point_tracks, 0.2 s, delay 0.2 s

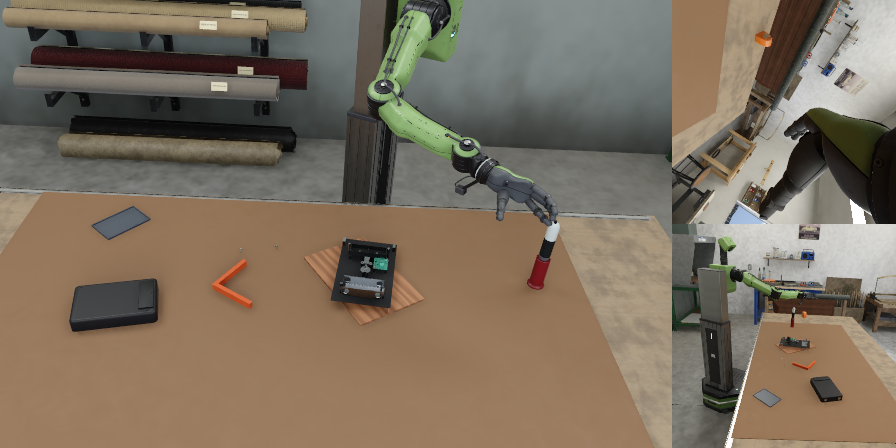R 426 -13 1408, 4 70 -71, 99 7 12, 96, tips 15 -12 123, 21 104 125, 4 107 125, -12 106 122. Base. Camera 1953, 4 -80 -60
0: (511.4, 182.3, 1.493)
1: (499.4, 215.4, 1.401)
2: (548.5, 218.9, 1.414)
3: (0.015, -0.012, 0.123)
4: (0.021, 0.104, 0.125)
5: (0.004, 0.107, 0.125)
6: (-0.012, 0.106, 0.122)
base: (0.000, 0.000, 0.000)

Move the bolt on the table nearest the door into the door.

0: (514.8, 180.9, 1.500)
1: (504.0, 213.6, 1.406)
2: (552.7, 216.7, 1.421)
4: (0.021, 0.106, 0.124)
5: (0.005, 0.106, 0.126)
6: (-0.013, 0.106, 0.122)
base: (0.000, 0.000, -0.208)
